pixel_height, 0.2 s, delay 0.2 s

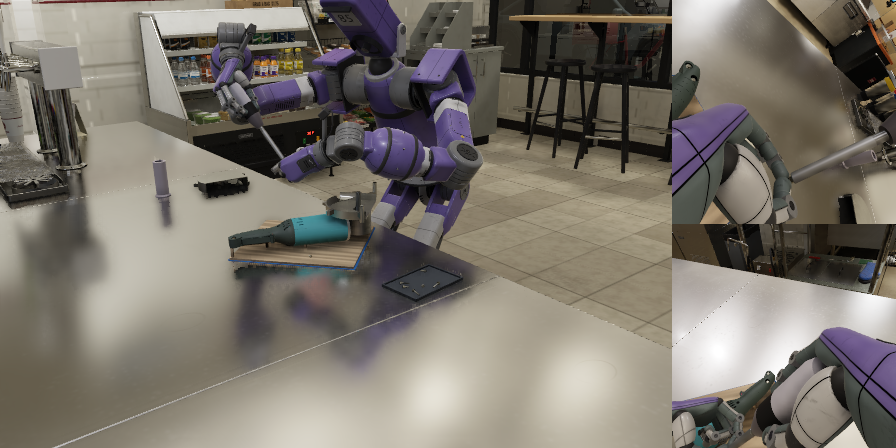R -226 258 1549, 55 80 -25, -64 20 -74, 29, tips 15 23 124, 25 67 126, 7 68 125, -10 43 55. L -141 391 1522, -38 23 89, 78 -44 45, 0, tips 17 -40 106, 19 -52 108, 7 -45 63, -10 -43 56. Base. Camera 572, -1 34 94, 100 2 0

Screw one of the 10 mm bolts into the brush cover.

R249111307500500500485t504530490i496485495m499486494 L283161184500500500500t503488493i502512492m500501501r500501501 B500500500
